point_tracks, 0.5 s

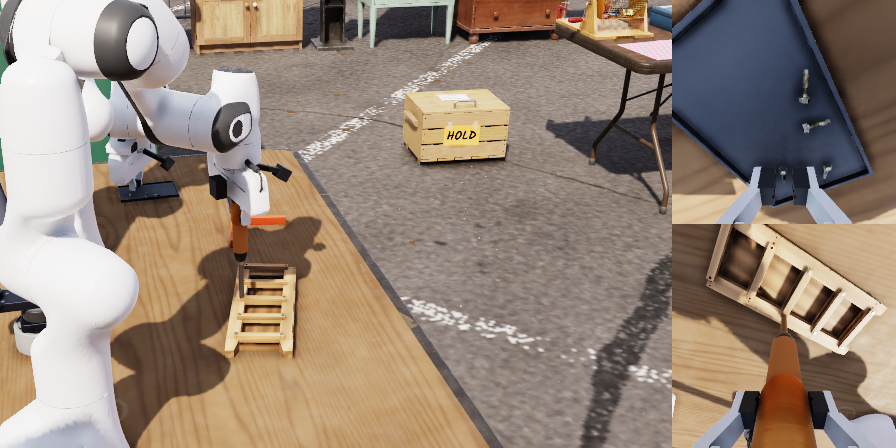R -185 -20 1705, -2 90 44, 50 39 -78, 34. L -519 -105 2308, -2 90 43, -22 42 -88, 12. Camera 940, 2 -90 -43
0: (236.3, 153.8, 1.653)
1: (232.5, 207.1, 1.726)
2: (244.4, 217.8, 1.684)
10: (131.2, 139.0, 2.256)
11: (132.0, 185.0, 2.294)
12: (137.2, 180.3, 2.322)

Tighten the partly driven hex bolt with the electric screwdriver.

0: (236.0, 156.6, 1.653)
1: (236.1, 212.9, 1.714)
2: (240.4, 216.9, 1.699)
10: (124.1, 136.1, 2.258)
11: (125.2, 181.9, 2.296)
12: (130.2, 177.6, 2.323)
